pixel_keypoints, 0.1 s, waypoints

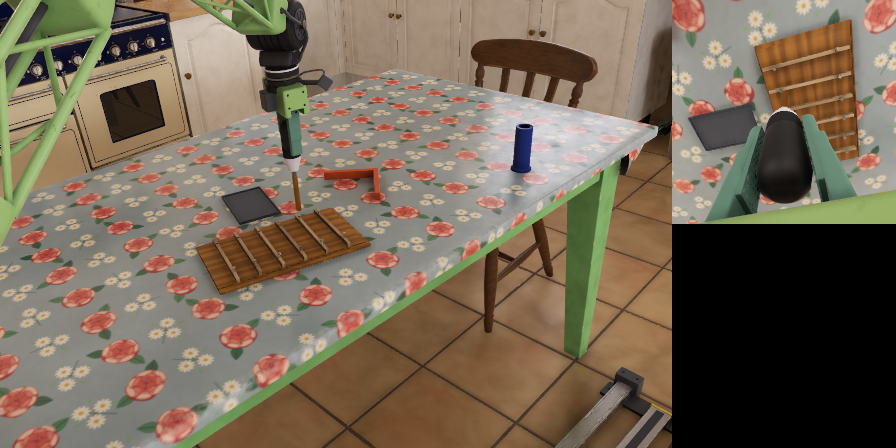R -86 -145 1177, 8 86 51, 44 42 -79, 36. Base. Camera 633, -7 -86 -50

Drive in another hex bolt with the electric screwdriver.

R448298495453385484457389508 B500500500
